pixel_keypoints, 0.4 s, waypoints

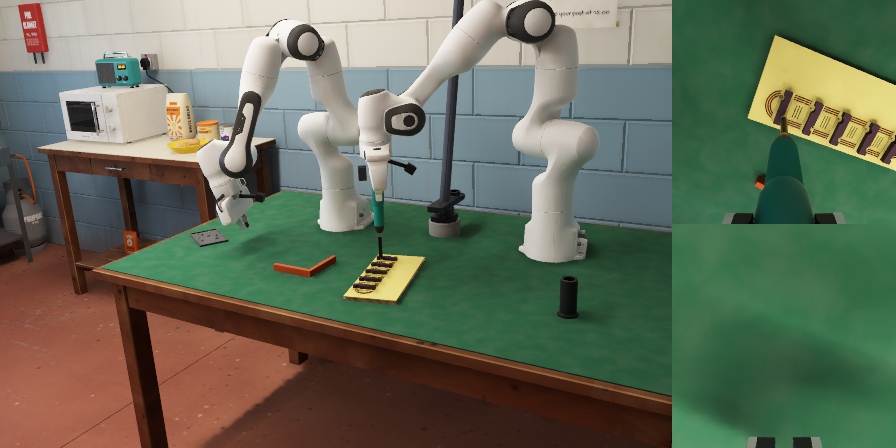R -294 4 2219, 40 88 24, -21 34 -92, 10. L 118 -84 1926, 7 95 31, 1 31 -95, 34. Camera 729, -7 -95 -30

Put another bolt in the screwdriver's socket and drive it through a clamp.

R369441539376489544371495541 L539390500542455508540452492
